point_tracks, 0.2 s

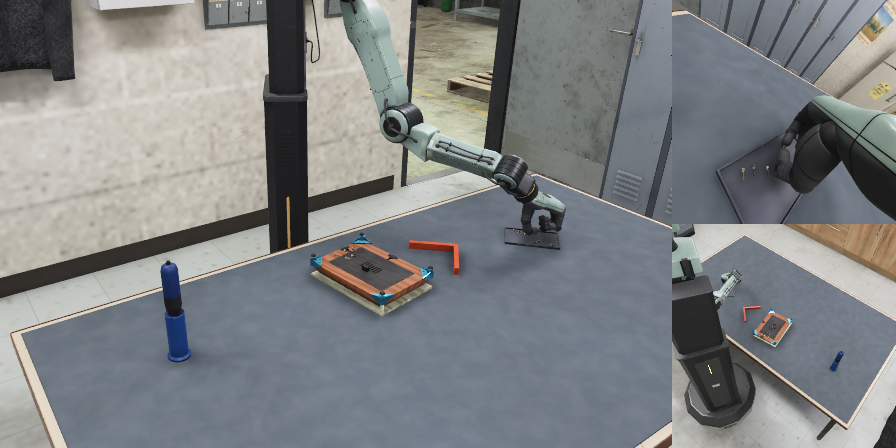R 577 28 1820, 6 86 51, 96 -20 21, 0, tips 23 42 129, 24 68 130, 8 52 83, -14 50 74. Base. Camera 836, 1 -90 -44
0: (543.0, 195.7, 1.758)
1: (535.3, 233.5, 1.818)
2: (541.6, 232.1, 1.822)
3: (0.023, 0.042, 0.129)
4: (0.024, 0.068, 0.130)
5: (0.008, 0.052, 0.083)
6: (-0.014, 0.050, 0.074)
base: (0.000, 0.000, 0.000)

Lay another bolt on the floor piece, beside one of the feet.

0: (542.4, 195.3, 1.759)
1: (535.0, 233.3, 1.817)
2: (541.5, 232.2, 1.820)
3: (0.023, 0.044, 0.128)
4: (0.024, 0.066, 0.130)
